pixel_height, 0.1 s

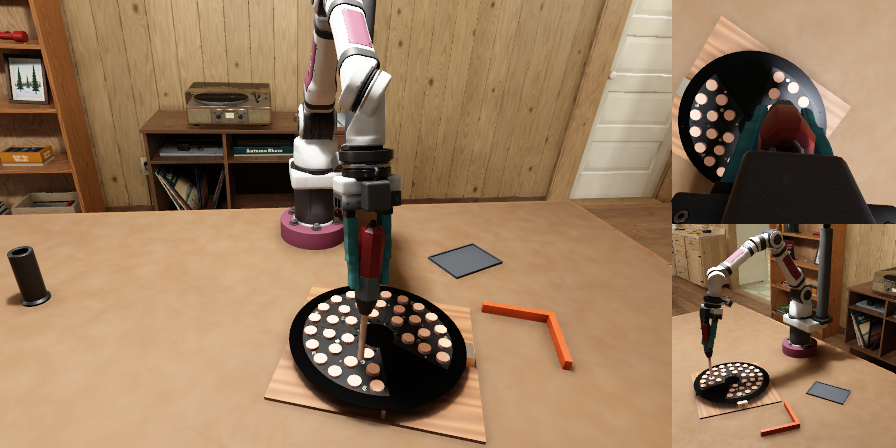R 59 325 480, 8 96 -25, -95 0 -30, 32. Camera 520, 2 46 89, 100 -4 0

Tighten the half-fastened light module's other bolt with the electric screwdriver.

R368276196500500500488
